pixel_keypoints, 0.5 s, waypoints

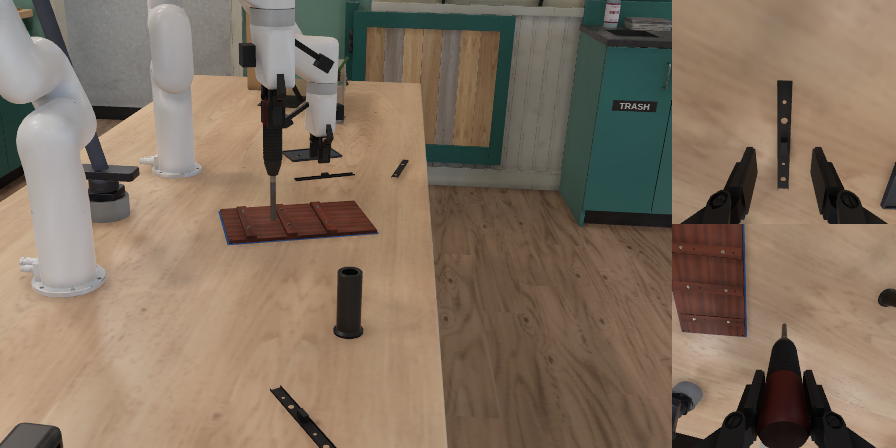R -110 -196 1307, -3 93 37, 32 36 -88, 34. L -41 -184 1888, -4 94 34, -38 -33 86, 50. Camera 593, 2 -93 -37

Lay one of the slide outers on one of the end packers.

R461221383459336376462340398 L484321499478385500488397500
